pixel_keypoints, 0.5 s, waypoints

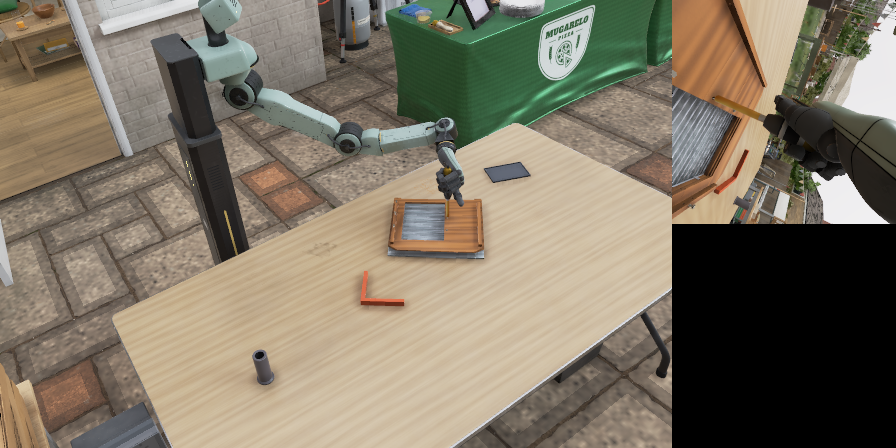R 323 -91 1928, -64 73 -23, 69 43 -58, 0, tips 80 114 95, 28 39 86, 7 37 71, -16 38 64. Base. Camera 1331, -10 -77 -63

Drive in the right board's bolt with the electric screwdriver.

R619418500594453501601459498t500500501i500500497m500502499r500502497
